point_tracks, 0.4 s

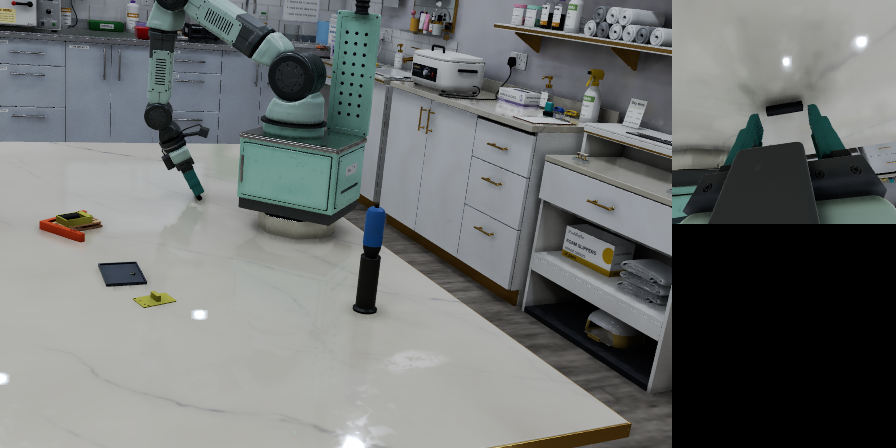R -385 -102 2166, 36 83 42, -33 -30 89, 60. Camera 598, 10 -95 -29
0: (175.2, 147.4, 2.116)
1: (197.2, 189.5, 2.130)
2: (192.1, 181.9, 2.202)

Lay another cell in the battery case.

0: (175.1, 151.7, 2.122)
1: (197.1, 193.7, 2.137)
2: (192.0, 186.0, 2.208)
